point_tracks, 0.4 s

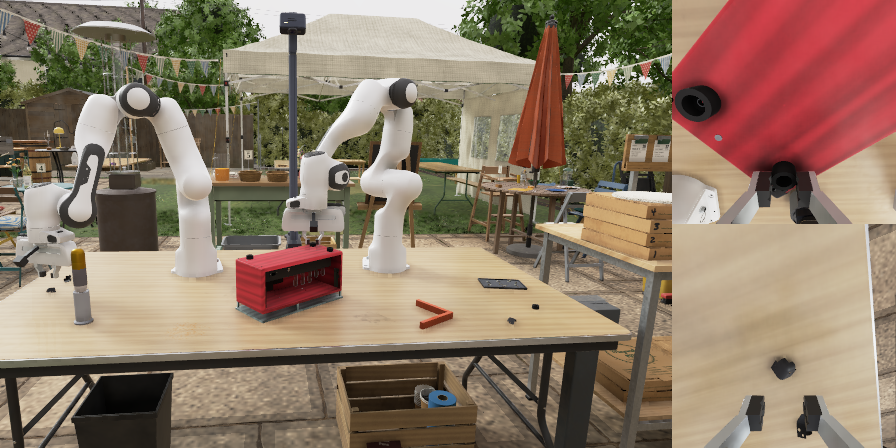R -913 157 1471, -2 98 20, -98 -6 21, 32. L -75 55 1510, -3 98 19, -100 -1 -7, 20. Camera 1281, 2 -98 -19
0: (43.5, 235.7, 1.447)
1: (54.4, 273.3, 1.465)
2: (40.5, 271.9, 1.476)
10: (312.5, 203.3, 1.487)
11: (305.7, 239.7, 1.508)
12: (318.0, 239.8, 1.511)

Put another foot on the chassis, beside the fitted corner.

0: (43.5, 235.9, 1.447)
1: (54.5, 273.5, 1.465)
2: (40.5, 272.1, 1.476)
10: (312.5, 203.6, 1.487)
11: (303.4, 240.0, 1.508)
12: (320.3, 240.1, 1.512)
